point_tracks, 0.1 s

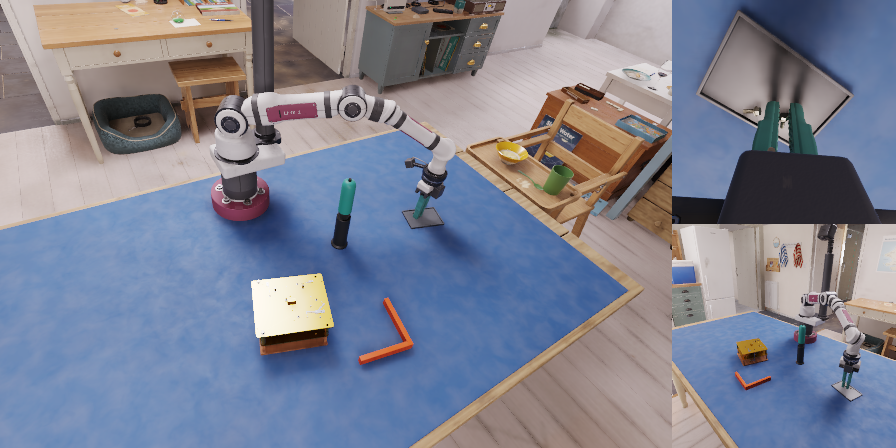R 257 -33 1209, -13 69 72, -70 45 -56, 8. Camera 812, 11 -71 -70
0: (429.1, 183.5, 1.123)
1: (419.9, 210.7, 1.217)
2: (414.6, 214.6, 1.201)

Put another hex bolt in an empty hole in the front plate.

0: (429.4, 182.5, 1.121)
1: (419.4, 210.3, 1.213)
2: (415.7, 213.1, 1.201)
